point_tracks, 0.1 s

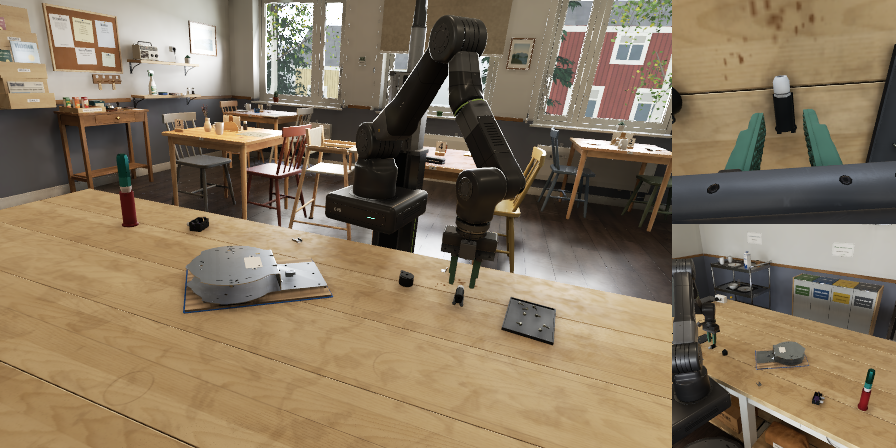R 287 128 921, -2 91 42, 93 17 -32, 34. Base. Camera 1227, 5 -94 -34
0: (469.8, 231.7, 0.871)
1: (449.2, 276.6, 0.930)
2: (473.5, 281.6, 0.913)
base: (0.000, 0.000, 0.000)

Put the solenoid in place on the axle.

0: (469.3, 235.4, 0.874)
1: (448.8, 280.0, 0.932)
2: (473.0, 285.1, 0.915)
